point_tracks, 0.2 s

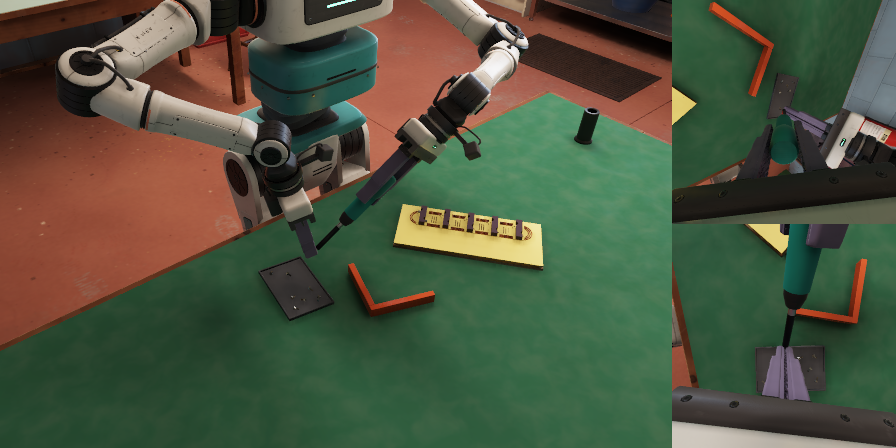R -52 48 1172, 21 70 68, 33 61 -72, 2. L 62 -53 1141, -68 69 26, -40 -5 -91, 35. Base. Camera 854, 1 -78 -63
0: (292.5, 203.3, 1.090)
1: (306.6, 244.4, 1.180)
2: (309.9, 251.5, 1.164)
10: (412.7, 149.4, 1.110)
11: (362.6, 193.7, 1.116)
12: (372.8, 196.4, 1.166)
base: (0.000, 0.000, 0.000)

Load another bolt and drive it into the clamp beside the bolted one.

0: (293.2, 202.1, 1.089)
1: (308.0, 242.8, 1.180)
2: (311.6, 250.3, 1.163)
10: (411.0, 150.4, 1.111)
11: (361.7, 194.7, 1.121)
12: (370.0, 197.0, 1.162)
